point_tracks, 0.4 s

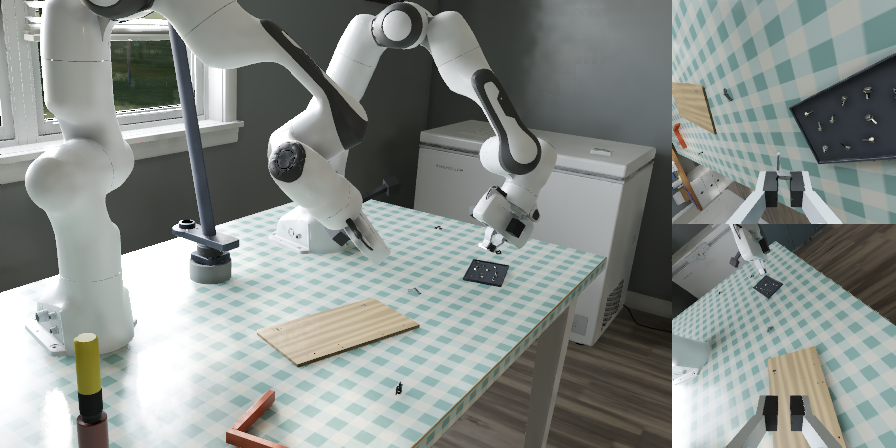R 66 18 1266, 51 43 74, 42 64 -65, 10. L 380 52 1628, -50 87 -4, 66 41 64, 10. Camera 635, 5 -95 -31
0: (337.4, 204.4, 1.177)
1: (365.9, 227.4, 1.276)
2: (372.9, 237.4, 1.256)
10: (512.9, 202.1, 1.632)
11: (492.1, 246.4, 1.637)
12: (486.0, 241.8, 1.618)

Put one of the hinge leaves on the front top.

0: (341.3, 215.1, 1.213)
1: (370.7, 231.7, 1.314)
2: (378.9, 240.7, 1.295)
10: (503.9, 205.2, 1.603)
11: (477.4, 246.9, 1.599)
12: (474.8, 242.4, 1.577)
